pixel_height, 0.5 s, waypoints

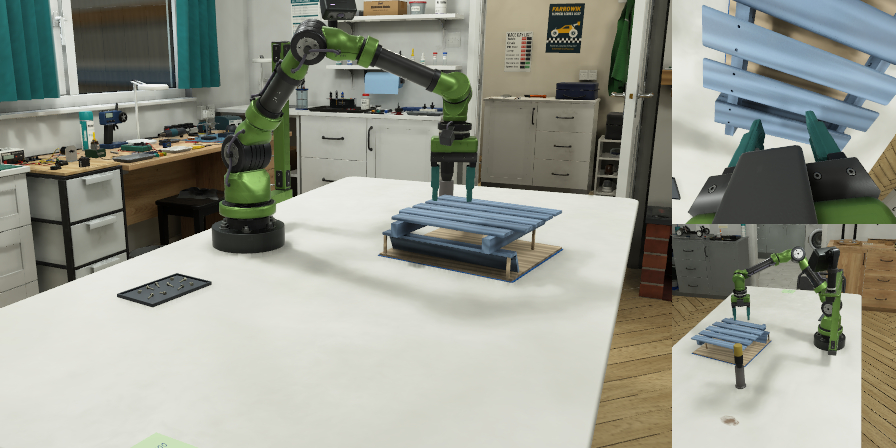R 246 287 1414, 0 100 0, 99 0 -15, 60. Camera 430, 0 24 97, 100 0 0

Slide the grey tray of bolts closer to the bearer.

R409199146500571501500
